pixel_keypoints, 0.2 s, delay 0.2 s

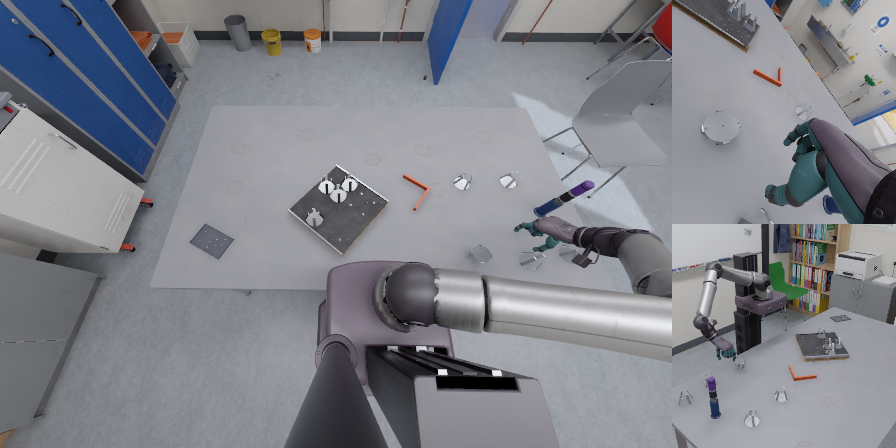R 648 51 760, 2 39 92, -51 -79 35, 44, tips 15 7 124, 15 87 125, 7 44 75, -10 40 66, -22 39 59. Base. Camera 850, 0 -42 -91

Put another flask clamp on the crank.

R754517475723553472710522483t500500500i500500500m500500500r500500500l500500500 B500500500
